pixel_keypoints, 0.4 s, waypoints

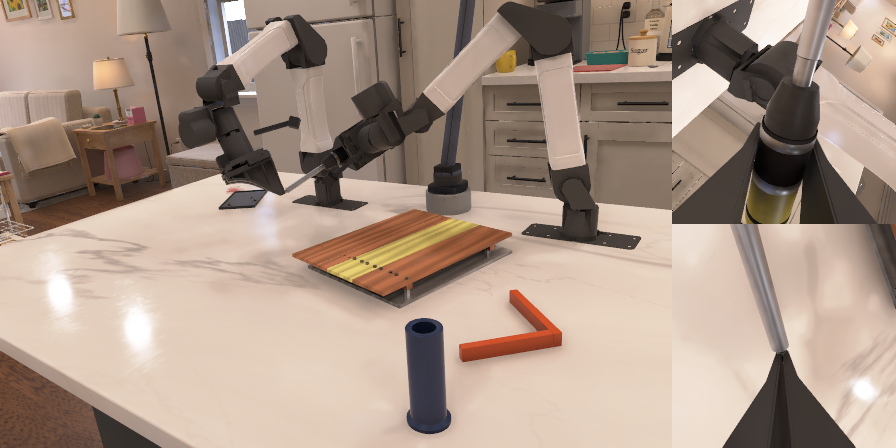R -116 -72 1190, 43 90 5, 29 -9 -95, 2. L 4 -147 1239, -35 1 94, -53 -83 -19, 31. Camera 411, -10 -94 -32

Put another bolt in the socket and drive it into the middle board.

R422366481444446496446446501 L520377497496383501507409497
